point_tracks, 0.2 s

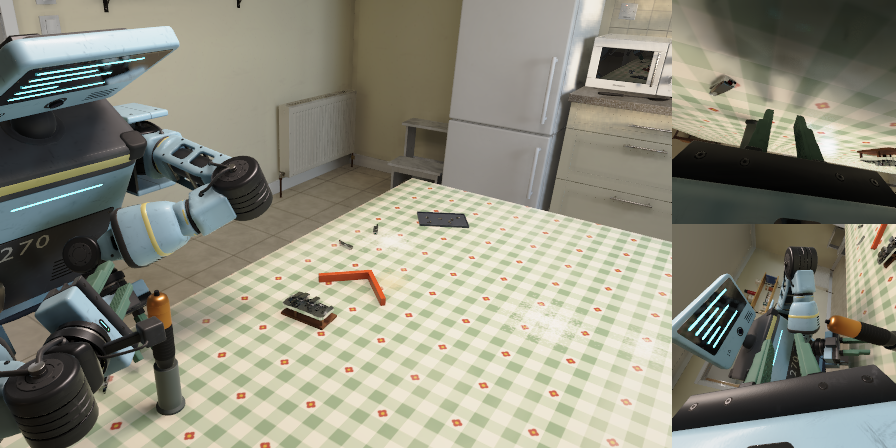R -293 76 716, -7 -47 88, 45 77 45, 30. L -354 234 1009, 51 86 -1, 56 -32 76, 30. Base. Camera 1429, 3 -91 -41
0: (82.0, 341.1, 0.610)
1: (100.6, 266.9, 0.704)
2: (124.5, 294.3, 0.727)
10: (111.8, 293.3, 1.010)
11: (155.3, 342.3, 1.028)
12: (133.2, 355.7, 0.990)
base: (0.000, 0.000, 0.000)

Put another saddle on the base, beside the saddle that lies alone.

10: (111.0, 289.5, 1.006)
11: (154.5, 338.9, 1.024)
12: (132.2, 352.2, 0.986)
